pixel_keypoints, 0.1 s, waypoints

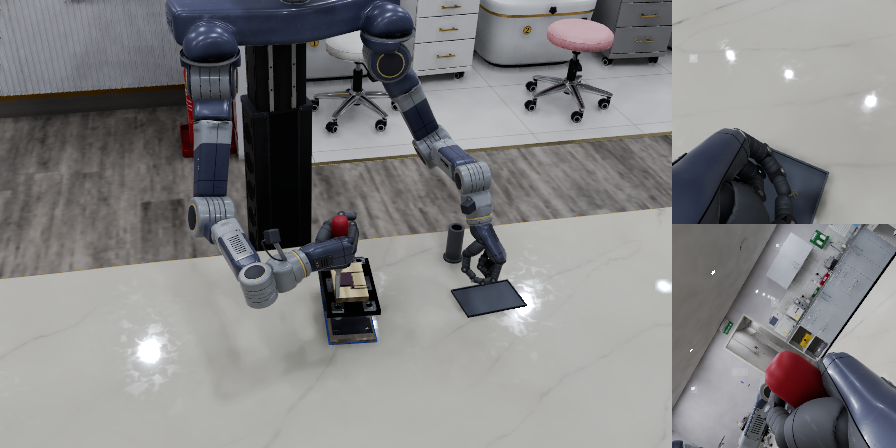R 26 -13 1554, 33 -66 67, 94 16 -30, 0, tips 35 62 103, 19 36 71, 5 36 68, -9 32 63, -22 31 60. L 311 132 1744, -41 85 33, -85 -49 19, 0, tips 17 -40 106, 20 -51 108, 7 -45 62, -10 -43 56, -22 -42 51. Base. Camera 1149, 2 -82 -57

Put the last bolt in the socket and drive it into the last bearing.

R510570488533498476541503475t499502499i503510485m499509488r499511491l500511488 L648534496607587482614596482t501496498i500505497m500500500r500501501l500500500 B500499500
